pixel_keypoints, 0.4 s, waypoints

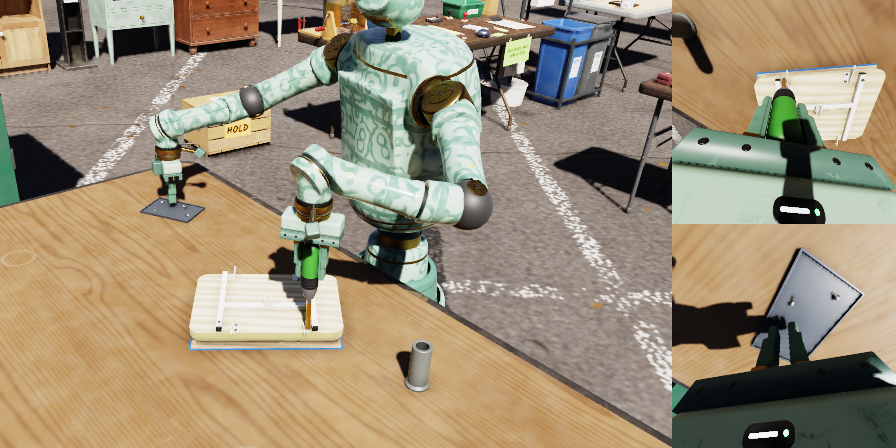R -459 -75 1843, -5 88 47, 39 45 -80, 14. L -49 90 1261, -6 88 47, -97 -15 17, 33. Base. Camera 849, 6 -88 -47

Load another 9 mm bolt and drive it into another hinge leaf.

R333399500 L476487501463568501485573502 B500500500
